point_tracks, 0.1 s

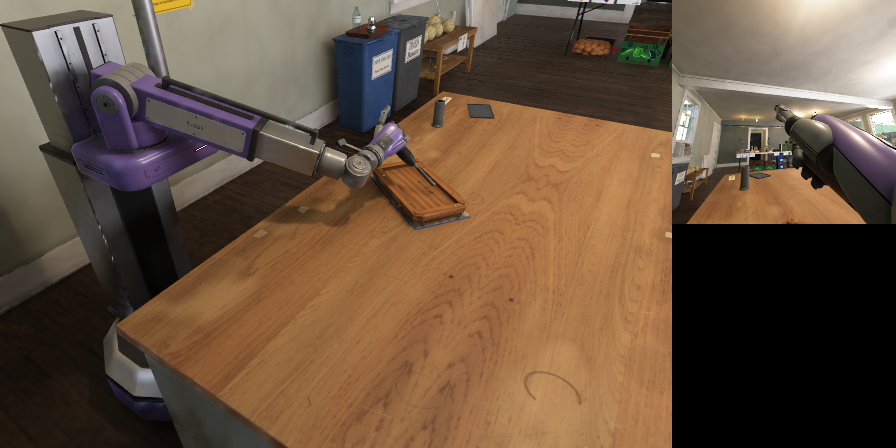R 160 -270 1302, 22 -25 94, 67 -67 -33, 0, tips 66 95 79, 22 33 68, 5 33 72, -11 31 73, -28 43 76. Base. Camera 698, -2 -82 -58
0: (384.5, 133.9, 1.189)
1: (386.8, 133.9, 1.306)
2: (391.6, 128.9, 1.299)
3: (0.066, 0.095, 0.079)
4: (0.022, 0.033, 0.068)
5: (0.005, 0.033, 0.072)
6: (-0.011, 0.031, 0.073)
7: (-0.028, 0.043, 0.076)
base: (0.000, 0.000, 0.000)

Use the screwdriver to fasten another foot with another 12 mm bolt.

0: (371.6, 140.5, 1.222)
1: (376.8, 141.5, 1.338)
2: (380.7, 136.0, 1.331)
3: (0.065, 0.095, 0.079)
4: (0.022, 0.033, 0.063)
5: (0.005, 0.033, 0.066)
6: (-0.011, 0.031, 0.068)
7: (-0.028, 0.042, 0.074)
